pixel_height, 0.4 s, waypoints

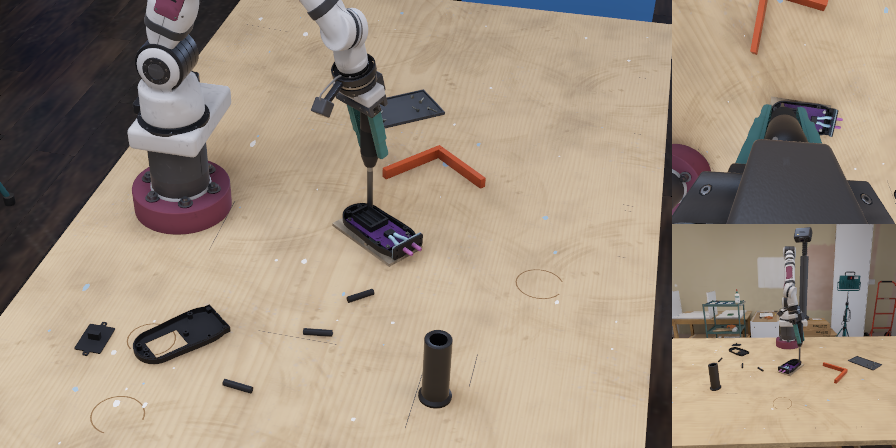R 51 1010 1546, 19 96 18, 68 0 -73, 32. Camera 1160, -1 60 80, 100 1 0

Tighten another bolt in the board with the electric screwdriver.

R367137152484500496468
